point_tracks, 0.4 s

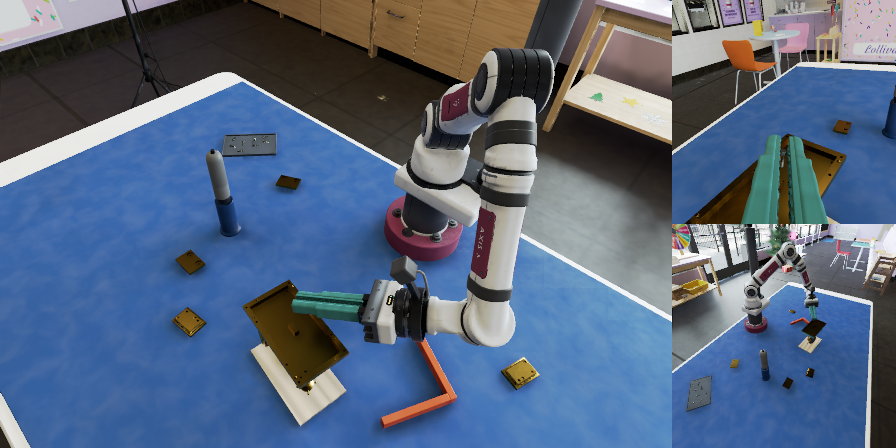R -47 112 609, -94 -3 33, 29 -56 78, 6. Camera 724, 2 -69 -73
0: (384.8, 309.9, 0.570)
1: (298.9, 307.9, 0.599)
2: (305.3, 295.1, 0.619)

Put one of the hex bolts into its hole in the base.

0: (400.8, 346.6, 0.557)
1: (309.8, 356.2, 0.566)
2: (311.1, 342.6, 0.580)
